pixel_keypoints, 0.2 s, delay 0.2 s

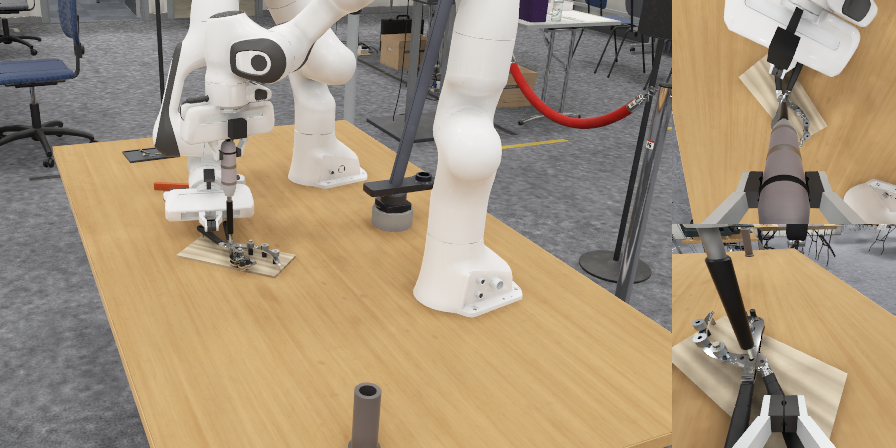R -280 3 1724, 18 71 -68, -98 5 -20, 1. L -224 -150 1600, -4 91 42, 82 -20 53, 32. Camera 1522, 4 -91 -41

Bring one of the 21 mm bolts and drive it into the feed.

R372447500381500500369501500 L391310501397392496388395506
